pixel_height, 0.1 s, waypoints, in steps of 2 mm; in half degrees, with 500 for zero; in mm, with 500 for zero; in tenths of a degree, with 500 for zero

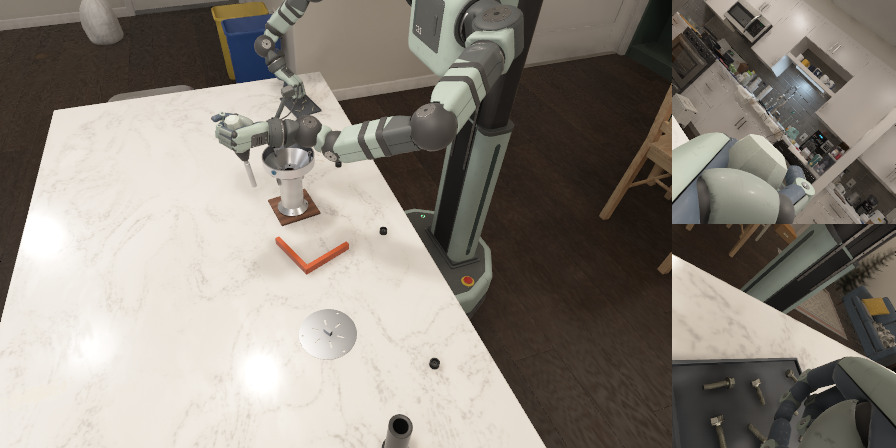R -151 833 1479, 1 100 -6, 87 -4 -49, 0, tips 16 35 87, 18 45 88, 6 37 60, -8 34 53. L -260 523 838, -92 -18 35, 35 0 94, 0, tips 30 -49 89, 17 -31 66, 4 -29 63, -7 -25 59. Base. Camera 1613, 0 70 71, 100 1 0

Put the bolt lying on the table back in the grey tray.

R295097392500498500501t500506498i499495498m500500498r500500499 L210116544508503498500t499489494i499494477m501494477r499491478 B500500500
